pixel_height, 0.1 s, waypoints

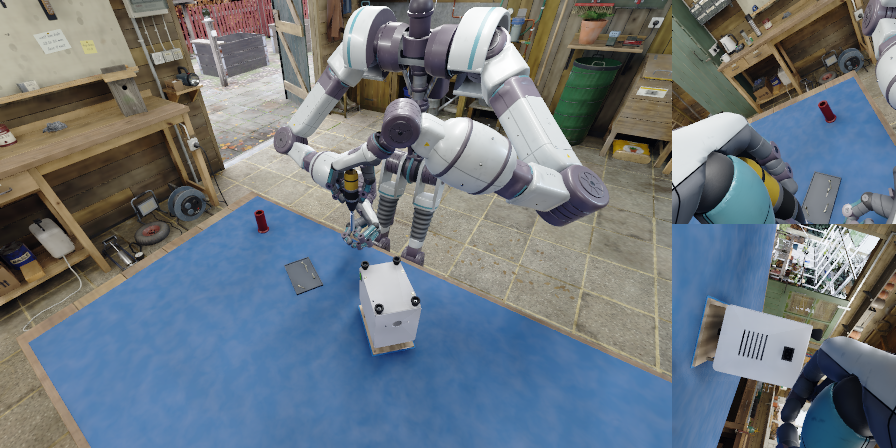R 7 683 719, -68 28 -68, 66 -18 -73, 0, tips 24 46 132, 27 70 135, 9 54 86. L 19 485 705, -2 100 -1, 95 2 -32, 27, tips 22 -32 153, 34 -78 155, 9 -81 155. Base. Camera 843, -3 64 77, 100 5 0

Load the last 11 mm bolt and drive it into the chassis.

R339249140504514477501t500498500i500502500m500498504 L355194388500502500484t502471491i497514495m499516494 B500500500
